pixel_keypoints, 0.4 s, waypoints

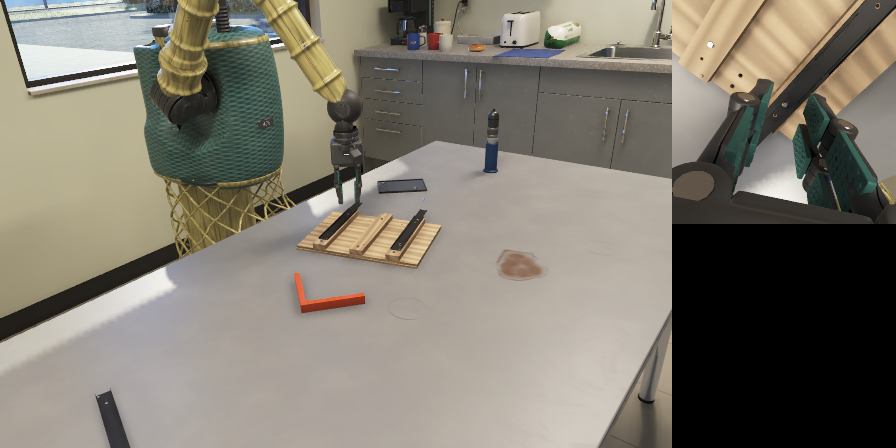R 34 -80 1417, 5 91 41, -100 5 2, 30. Base. Camera 1374, -6 -91 -42

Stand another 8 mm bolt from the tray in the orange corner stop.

R533367585540425587527430576 B500500500
